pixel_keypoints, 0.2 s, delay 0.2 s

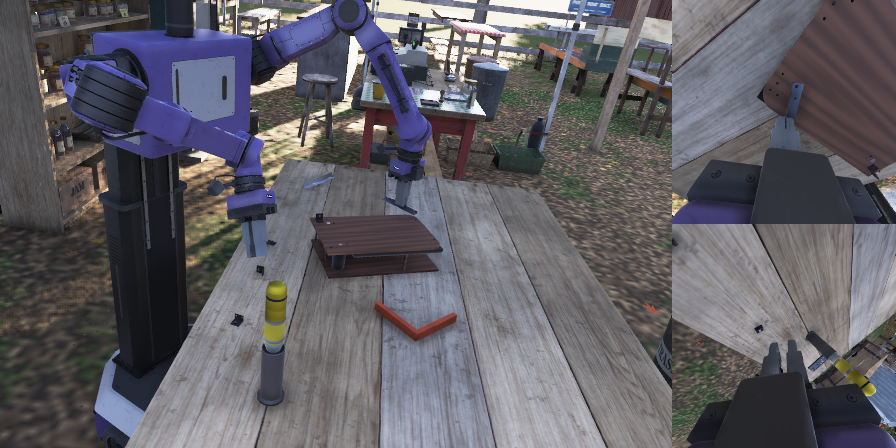R -165 56 1060, 13 99 -5, 87 -14 -47, 13. L 184 -66 1435, -11 89 45, -72 24 -65, 1. Base. Camera 685, 10 -89 -45

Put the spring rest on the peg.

R408458535414540524428534533 L592410465579473467589471466 B500500500
